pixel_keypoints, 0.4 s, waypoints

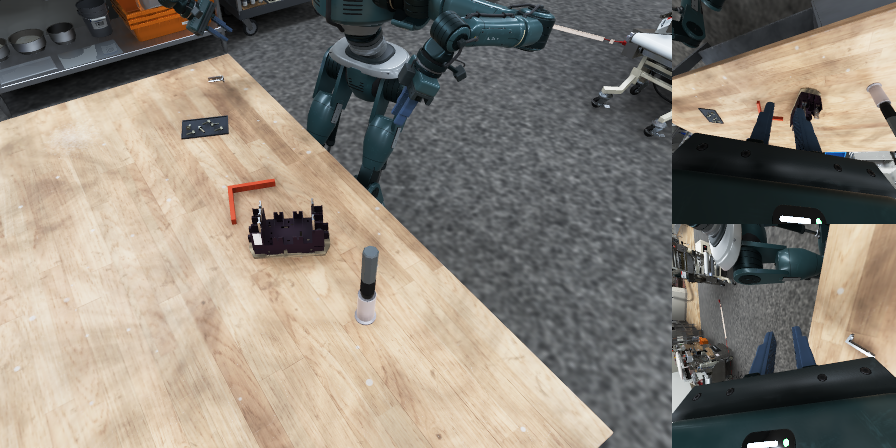R -375 -649 1555, 71 32 63, -41 91 0, 24. L 143 -249 1040, -40 63 67, 5 74 -67, 28. Base. Camera 1654, 0 -67 -75

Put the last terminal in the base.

R351206523385225523382240515 L591266498565342498562324498 B500500500
